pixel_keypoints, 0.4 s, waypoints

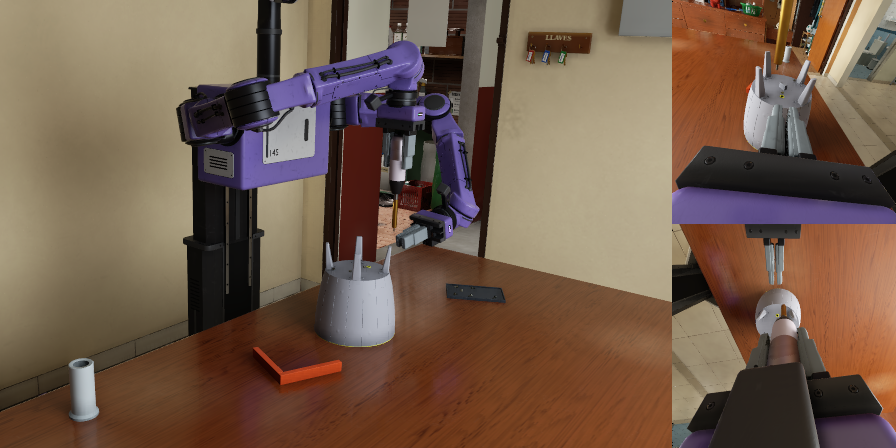R 134 -134 1473, -3 97 26, 80 18 -58, 35. L 157 39 1572, -74 35 -58, -67 -23 71, 7. Base. Camera 619, 4 -97 -26

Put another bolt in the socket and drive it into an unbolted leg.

R550353484539435482556440486 L581481468546528477552531480 B500500500
